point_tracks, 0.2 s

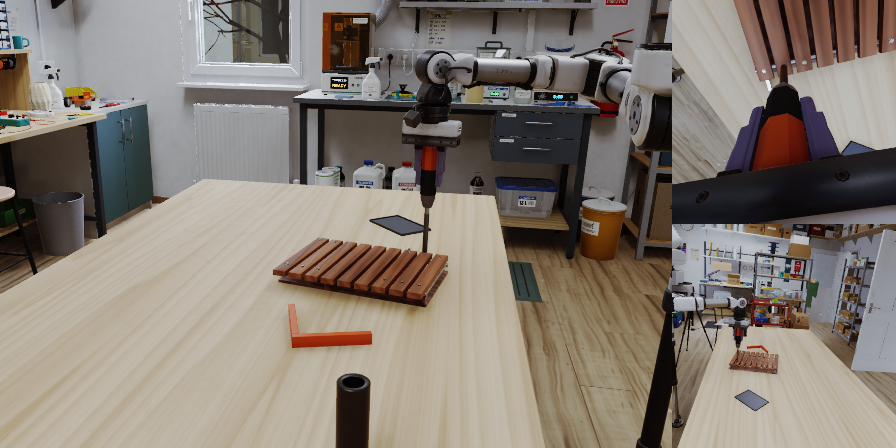R 192 -92 1303, -1 96 29, -92 -12 36, 31. Base. Camera 494, 1 -96 -29
0: (431.3, 119.8, 1.269)
1: (440.1, 179.5, 1.294)
2: (416.0, 177.1, 1.313)
base: (0.000, 0.000, 0.000)

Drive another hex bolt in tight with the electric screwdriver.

0: (431.5, 118.9, 1.268)
1: (432.8, 177.8, 1.299)
2: (423.3, 176.9, 1.306)
